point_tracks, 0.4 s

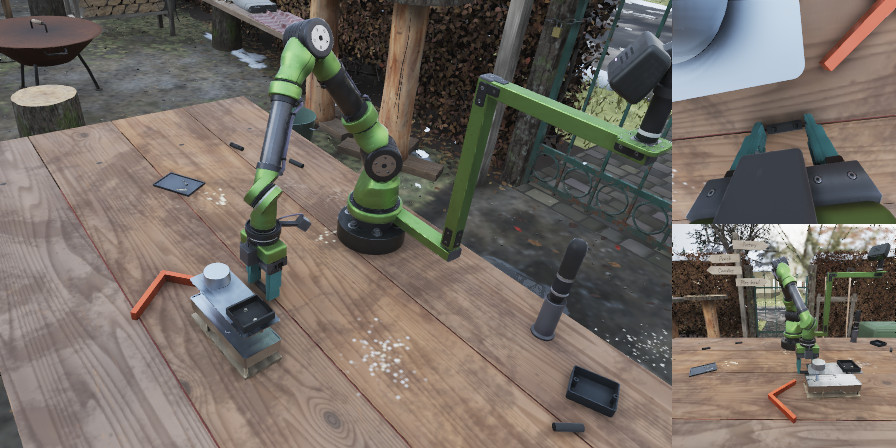R -151 126 1098, -8 82 57, -66 -47 59, 56. Camera 756, 7 -82 -56
0: (262.3, 237.2, 1.029)
1: (273.1, 293.5, 1.075)
2: (252.2, 273.8, 1.120)

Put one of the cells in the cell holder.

0: (262.4, 234.5, 1.026)
1: (274.0, 291.9, 1.070)
2: (251.4, 270.7, 1.118)
